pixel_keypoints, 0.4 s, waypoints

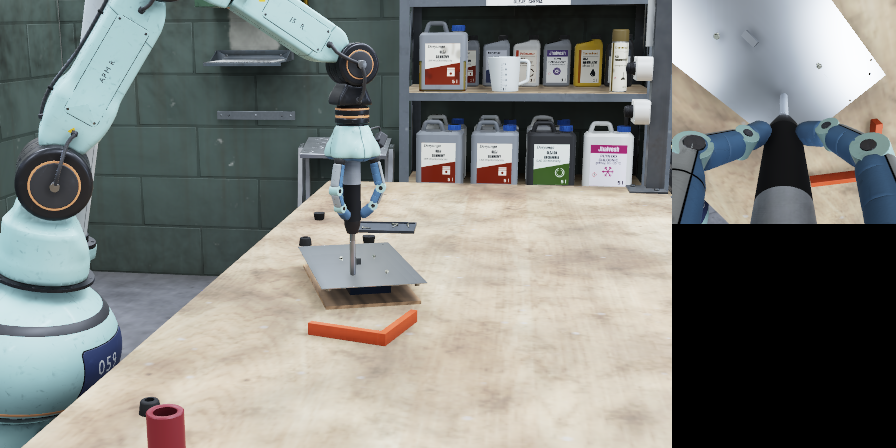R 29 -24 1659, 1 98 19, 42 17 -89, 24, tips 0 -19 146, 16 10 146, -18 11 146. Base. Camera 1244, -1 -98 -21

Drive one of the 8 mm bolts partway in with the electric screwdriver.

R515372499512472495519477503t498527484i471483478m535477471 B500500500
